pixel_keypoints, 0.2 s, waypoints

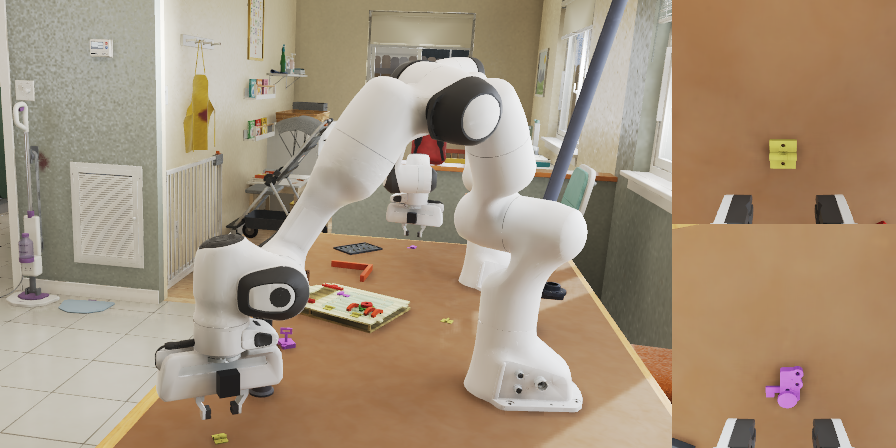R 278 32 2396, -4 98 21, 95 10 -30, 33. L -187 301 1083, -4 98 21, 91 -5 42, 36. Camera 590, 4 -98 -22

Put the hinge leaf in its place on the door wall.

R578463500 L385680502
